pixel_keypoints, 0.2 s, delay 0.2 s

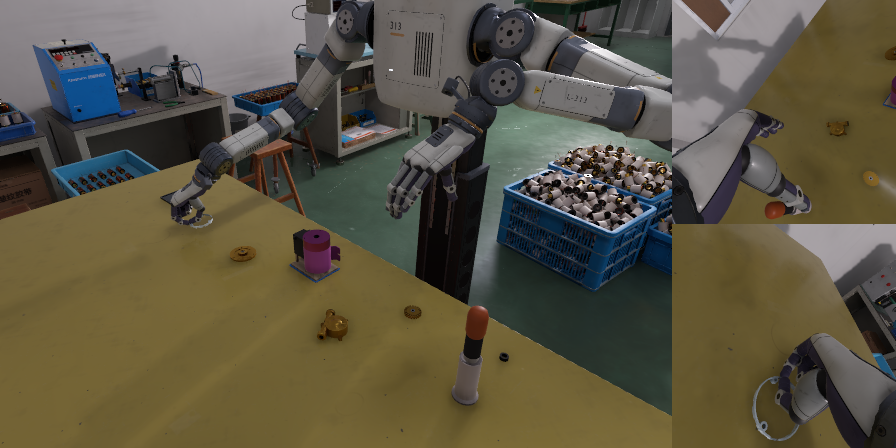R -432 3 1379, 2 86 51, -99 7 -9, 0, tips 17 40 106, 19 52 108, 6 45 62, -10 43 56, -22 42 51. L 151 -41 816, 2 86 50, 95 -18 27, 96, tips 15 12 123, 21 -106 124, 4 -106 125, -13 -107 122, -28 -104 102. Base. Camera 712, -2 -86 -50

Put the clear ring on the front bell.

R347421477358478478351478477t505522485i505480483m500500501r500499500l500500500 L590366500 B500500500
